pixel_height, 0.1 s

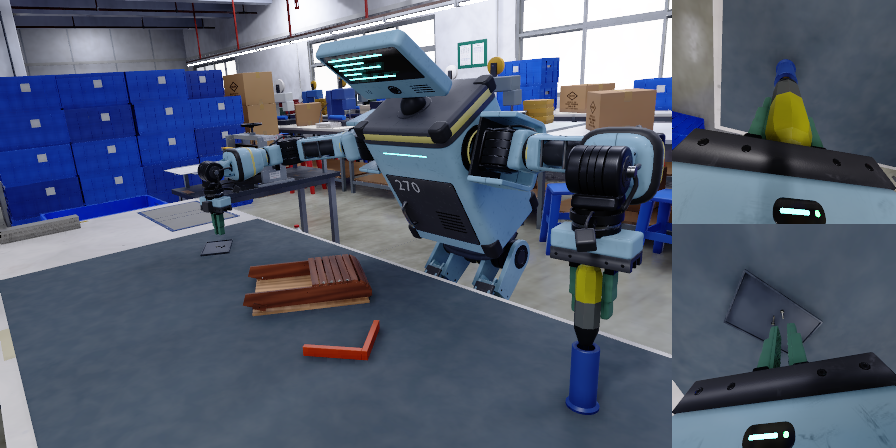R -439 448 1646, 0 100 0, 80 0 -61, 11. L 361 348 688, 2 100 1, -67 1 74, 31. Base. Camera 513, -2 27 96, 100 8 0

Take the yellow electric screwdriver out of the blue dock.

R219230065 L591306164500500500469
